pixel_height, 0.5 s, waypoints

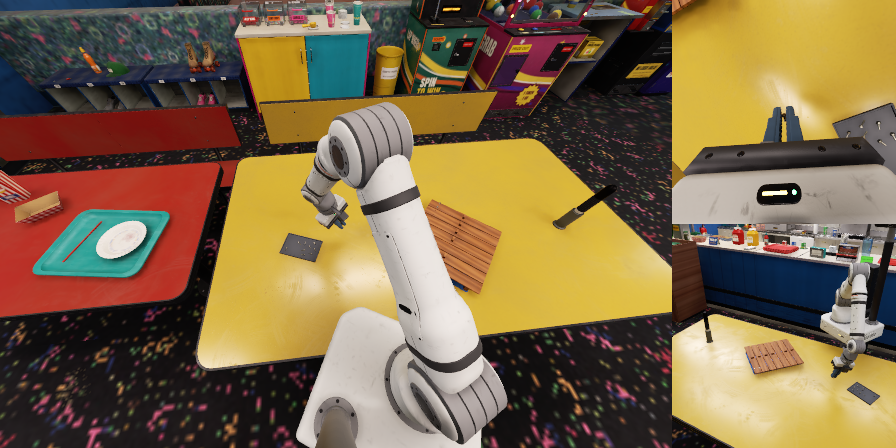R 21 697 487, 37 93 8, -61 30 -73, 6. Base. Head 22 55. Camera 785, 0 82 57, 100 0 0

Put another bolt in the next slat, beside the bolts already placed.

R388211100477466448494 B500500500 E500500
